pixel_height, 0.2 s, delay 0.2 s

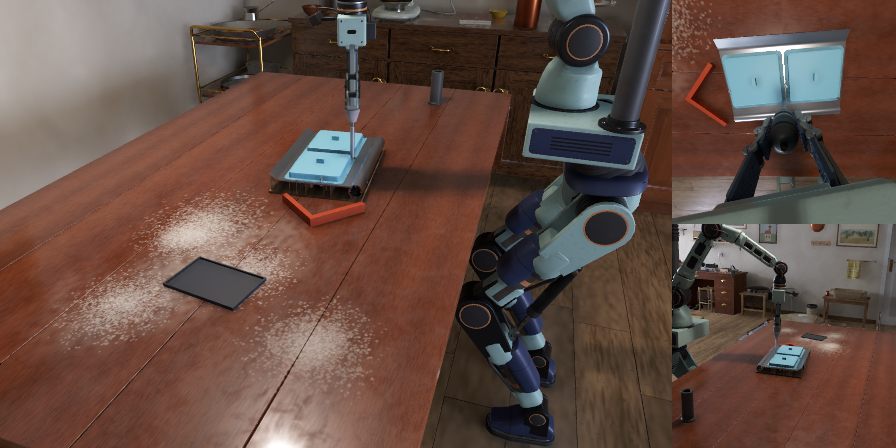R 37 363 1235, 2 100 2, 4 -2 100, 36. Base. Camera 554, 0 49 87, 100 0 0

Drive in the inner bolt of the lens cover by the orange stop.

R352098187500500500490 B500500500
